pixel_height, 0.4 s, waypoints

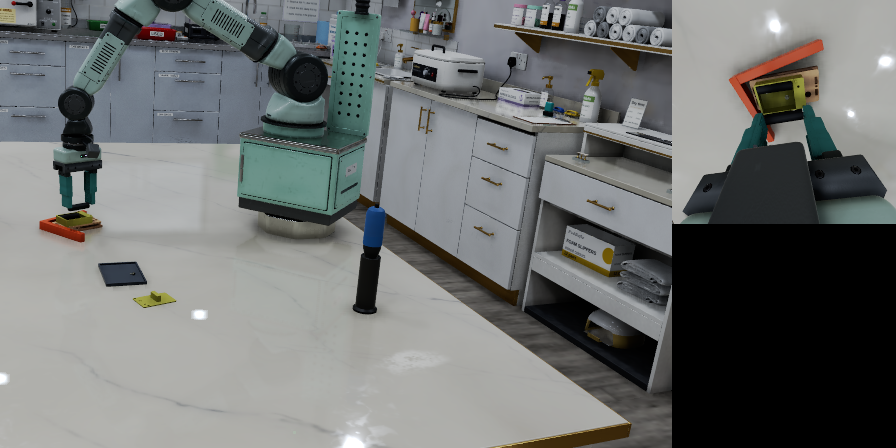R -540 526 1744, 3 100 -2, 65 -1 76, 48. Camera 598, 3 29 96, 100 -10 0

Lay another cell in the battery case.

R075200071500502501497
